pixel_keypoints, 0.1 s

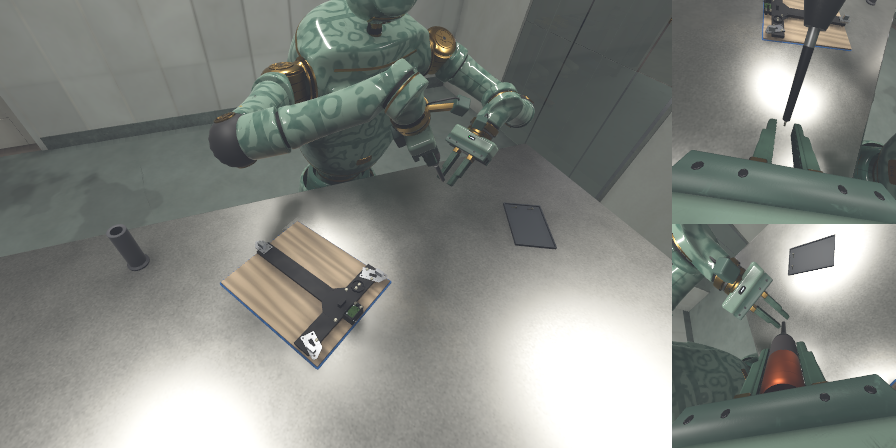R 195 -152 716, 45 29 84, 15 91 -39, 35. L 278 -116 850, -54 80 25, -62 -58 53, 22. Base. Camera 643, 0 -68 -73

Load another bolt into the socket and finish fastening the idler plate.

R572342470584378472590405476 L646362493609419494623431497 B500500500
